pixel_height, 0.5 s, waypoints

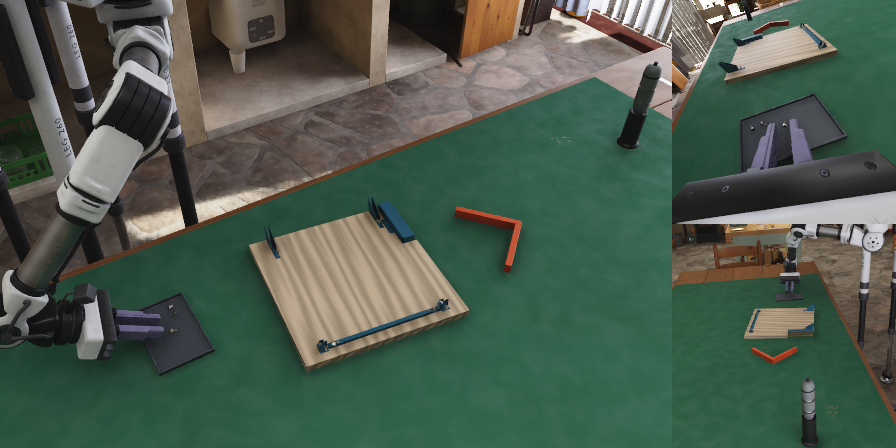R -303 864 703, 82 47 33, 37 0 -93, 17. Base. Camera 896, 0 67 74, 100 0 0

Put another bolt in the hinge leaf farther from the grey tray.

R165325022500505500496 B500500500
